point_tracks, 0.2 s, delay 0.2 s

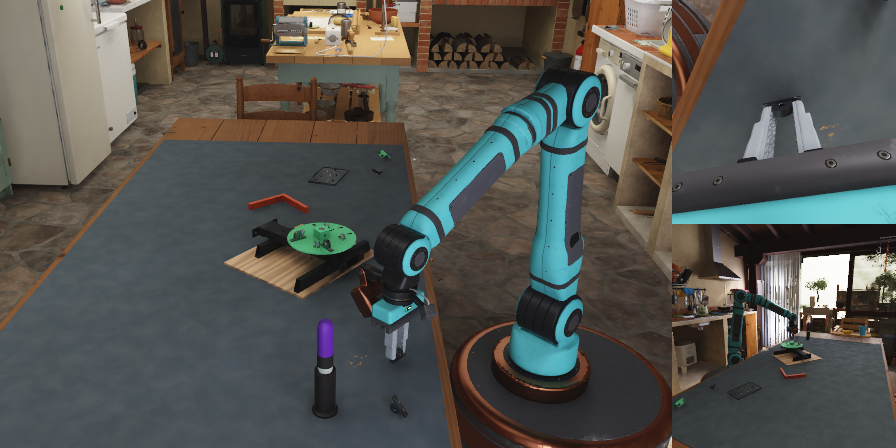R 120 252 1361, -2 91 42, -67 31 -68, 21. Base. Camera 846, 1 -90 -43
0: (397.8, 296.9, 1.310)
1: (400.7, 343.9, 1.375)
2: (388.2, 352.6, 1.347)
base: (0.000, 0.000, 0.000)

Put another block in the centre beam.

0: (387.4, 257.1, 1.351)
1: (386.2, 304.5, 1.415)
2: (383.4, 312.4, 1.387)
